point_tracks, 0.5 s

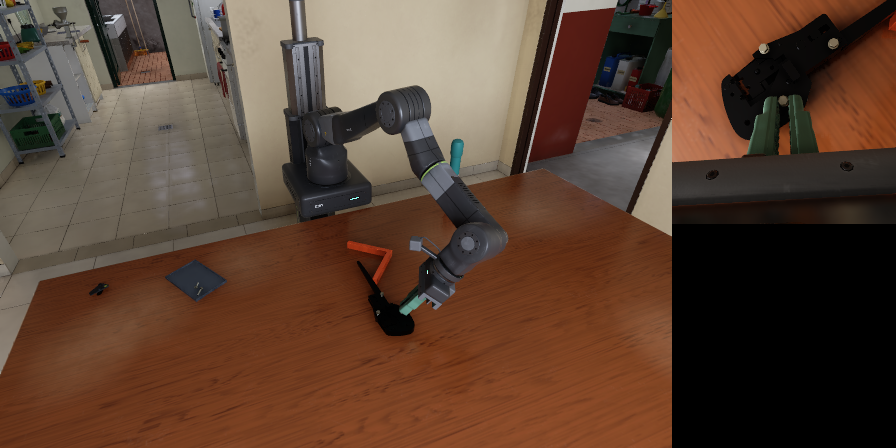R 159 187 912, -53 67 52, 19 -50 84, 8. Base. Camera 703, -4 -84 -55
0: (440.2, 273.2, 0.850)
1: (404.7, 309.7, 0.900)
2: (405.3, 301.3, 0.924)
base: (0.000, 0.000, 0.000)

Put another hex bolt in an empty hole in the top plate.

0: (440.4, 274.0, 0.850)
1: (404.9, 312.7, 0.894)
2: (405.8, 299.9, 0.931)
